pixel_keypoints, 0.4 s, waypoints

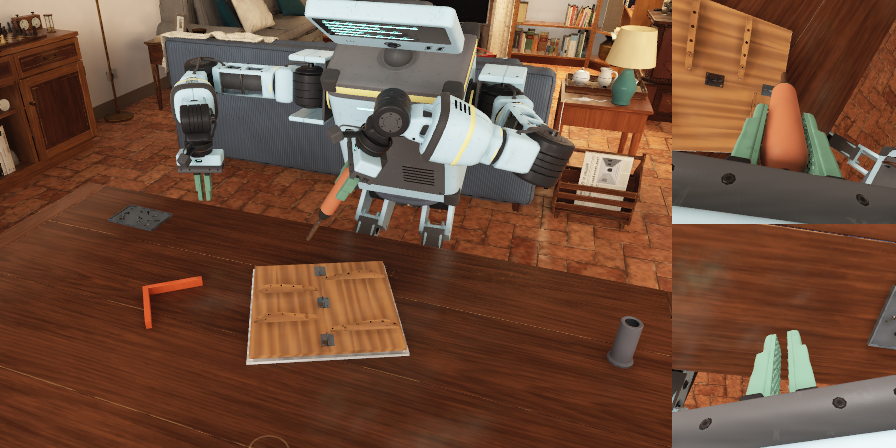R -343 -76 1488, 0 87 49, -100 0 0, 9. L 12 -76 1185, -44 63 64, -4 -73 69, 32. Base. Camera 784, 1 -87 -50

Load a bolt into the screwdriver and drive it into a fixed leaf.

R364392500375455500362455500 L532382500504439491504448509 B500454500
